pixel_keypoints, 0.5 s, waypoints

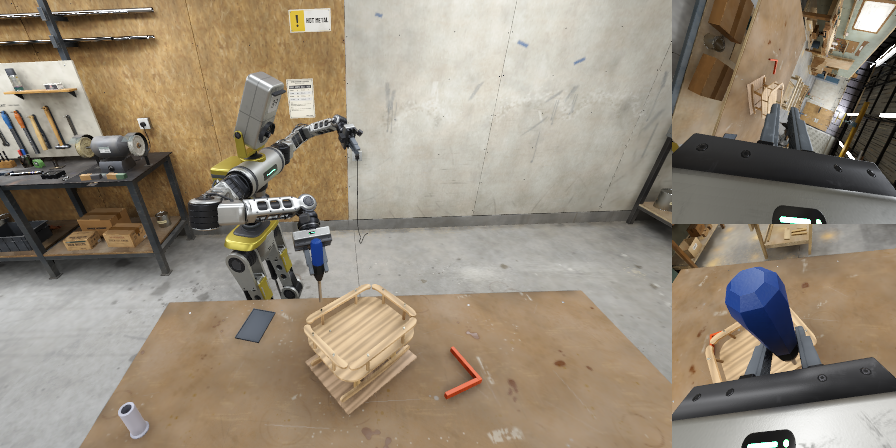R -50 132 927, 23 90 -36, -96 16 -21, 32. L 95 -335 1454, 38 77 -51, 14 -59 -80, 13. Base. Camera 944, -4 -86 -51

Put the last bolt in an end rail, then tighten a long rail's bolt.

R474515504489570503475574505 L509364500 B500500500
